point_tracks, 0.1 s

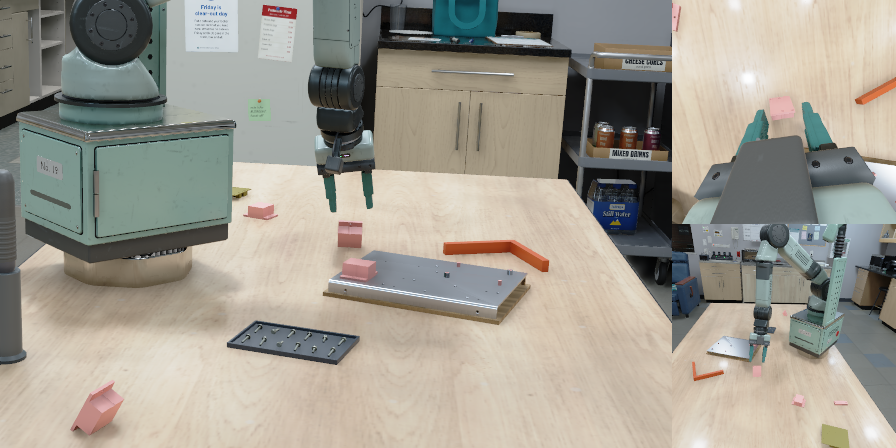R 25 -40 1893, 11 80 59, 99 -10 -4, 50. Camera 502, 4 -97 -24
0: (342.4, 139.9, 1.821)
1: (329.2, 201.6, 1.894)
2: (370.4, 197.4, 1.891)

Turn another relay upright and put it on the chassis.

0: (346.0, 149.2, 1.803)
1: (329.7, 201.7, 1.892)
2: (371.1, 199.6, 1.889)
